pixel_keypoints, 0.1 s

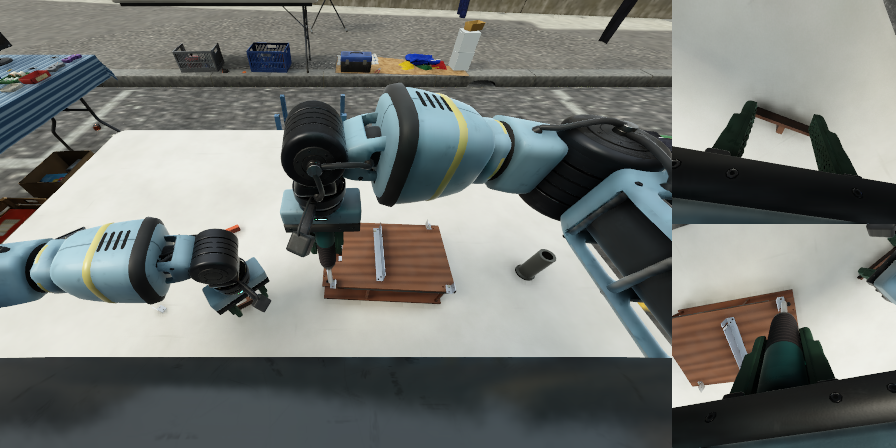R -17 39 431, 3 61 79, -100 2 3, 32. L -198 182 560, 0 62 79, -77 51 -39, 56. Base. Camera 610, 0 -62 -78

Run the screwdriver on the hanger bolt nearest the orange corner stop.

R484451470495525477484526475 L398582499 B500500500
